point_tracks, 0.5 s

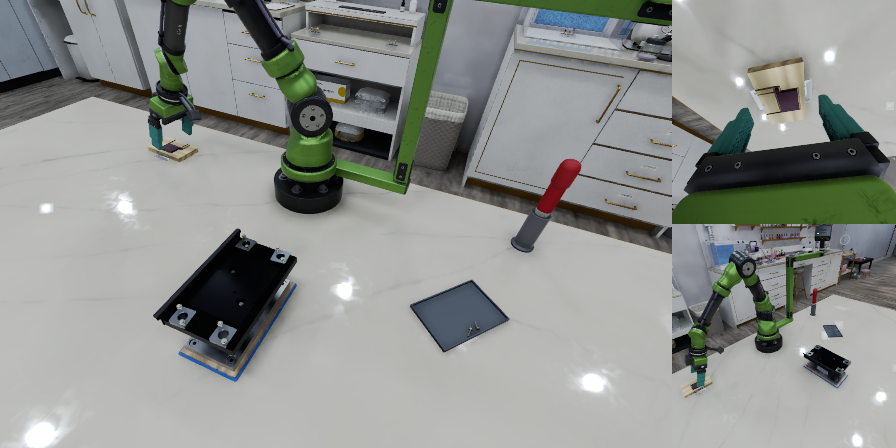R -448 -241 901, -35 58 73, -46 57 -68, 92. Camera 500, 6 -74 -67
0: (171.2, 97.3, 0.813)
1: (187.2, 127.5, 0.939)
2: (154.6, 143.4, 0.863)

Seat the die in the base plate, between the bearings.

0: (171.5, 108.5, 0.836)
1: (185.0, 137.3, 0.958)
2: (156.8, 151.7, 0.889)
